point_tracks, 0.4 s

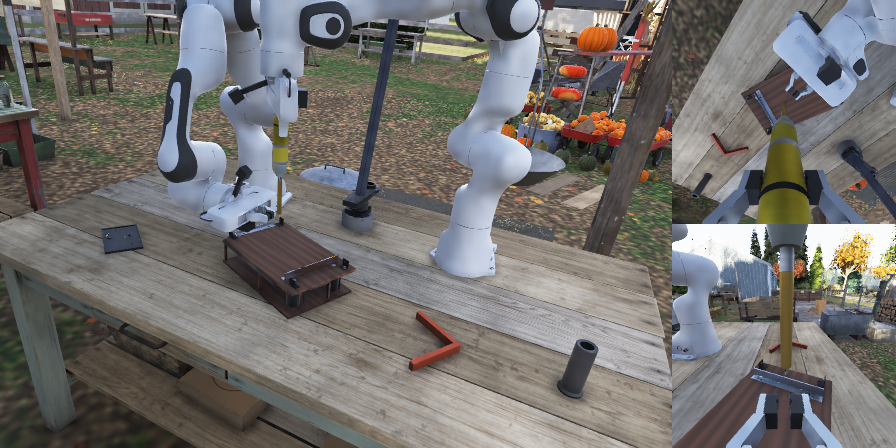R -165 -20 1094, 89 26 -38, -45 35 -82, 9. L -117 -207 986, -6 90 43, -25 -43 87, 34. Camera 648, 8 -90 -43
0: (225.6, 202.5, 1.140)
1: (269.3, 212.7, 1.106)
2: (262.2, 216.8, 1.082)
10: (280.8, 68.0, 0.934)
11: (278.4, 123.5, 1.009)
12: (282.1, 129.8, 0.962)

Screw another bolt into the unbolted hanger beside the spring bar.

0: (222.5, 200.3, 1.142)
1: (266.1, 211.5, 1.110)
2: (258.9, 215.7, 1.085)
10: (280.9, 67.4, 0.934)
11: (279.6, 124.9, 0.994)
12: (281.0, 127.2, 0.977)
